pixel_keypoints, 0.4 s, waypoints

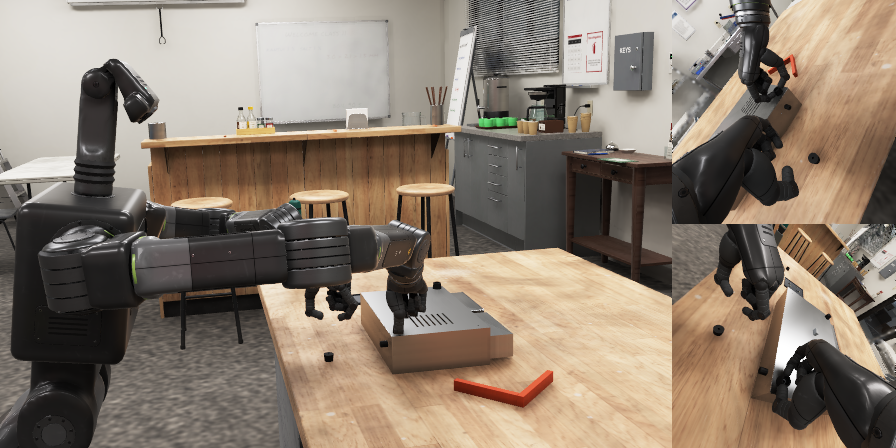R 120 207 1394, 4 98 18, 8 -18 98, 6, tips 18 32 106, 18 61 107, 6 45 63, -10 43 56, -22 42 51. L -10 198 1483, 4 98 18, -94 -2 33, 17, tips 17 -24 107, 17 -69 107, 7 -44 74, -10 -40 66, -21 -39 59. Base. Camera 1303, -4 -98 -19

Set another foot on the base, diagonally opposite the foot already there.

R560569500561662502561658498t500501500i500499500m500500500r500500500l501500500 L492558500488643499502644501t500500500i500501500m500500500r500500500l500500500 B500500500
